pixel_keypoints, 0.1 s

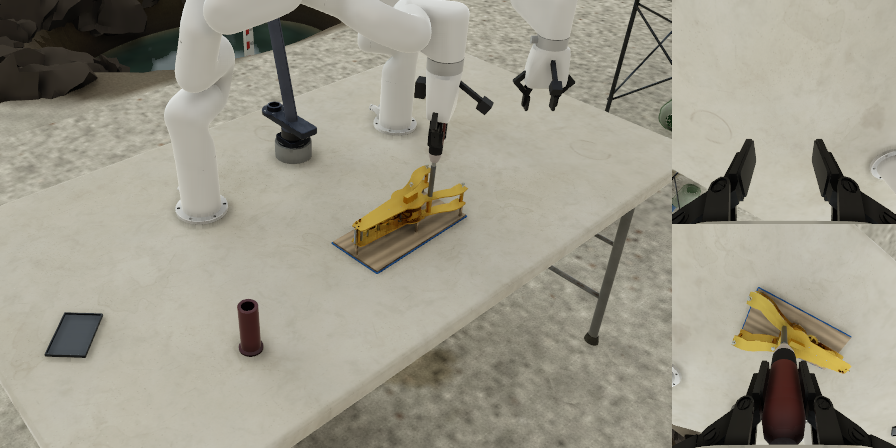R 221 -199 1544, -1 80 60, -33 56 -76, 31. L 518 -311 1801, -1 80 60, -100 0 -2, 60. Camera 1020, 2 -80 -60

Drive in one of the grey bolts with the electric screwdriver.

R605286499600358492598365507 L710250500
